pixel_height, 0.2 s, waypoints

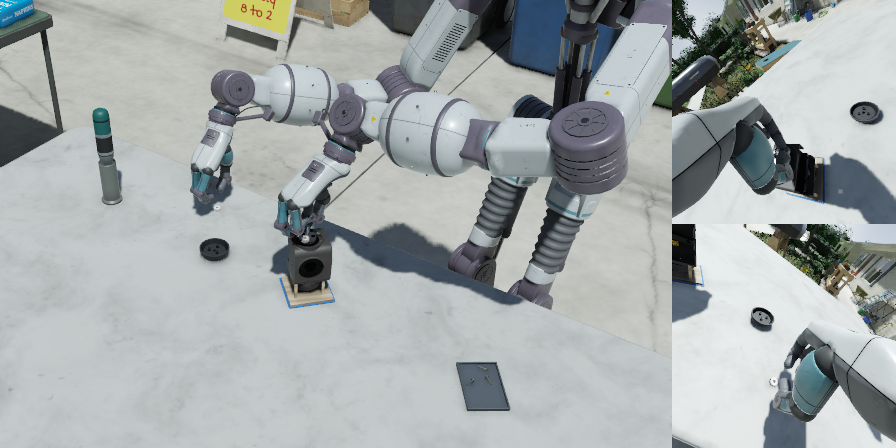R -227 1075 1534, 0 100 0, -49 0 -87, 9, tips 25 37 133, 26 80 135, 8 55 93. L -17 969 1270, 0 100 -1, 70 0 72, 1, tips 24 -43 134, 27 -71 136, 9 -56 79. Base. Camera 1112, 3 60 80, 100 -5 0

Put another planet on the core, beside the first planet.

R213195038500500500501t500500500i500500500m500500500 L301232143500500500499t501494498i501505498m500500500 B500500500
